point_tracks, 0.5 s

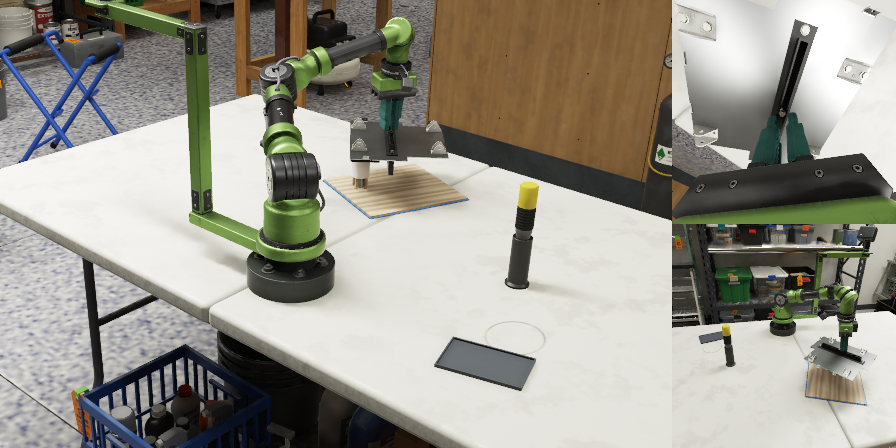R 124 -234 2119, -8 86 51, -91 15 -39, 14. Camera 1618, 3 -90 -43
0: (393.9, 74.0, 2.058)
1: (394.6, 121.8, 2.125)
2: (381.8, 123.3, 2.112)

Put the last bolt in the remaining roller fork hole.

0: (393.9, 74.6, 2.058)
1: (392.0, 122.7, 2.123)
2: (384.4, 123.6, 2.115)
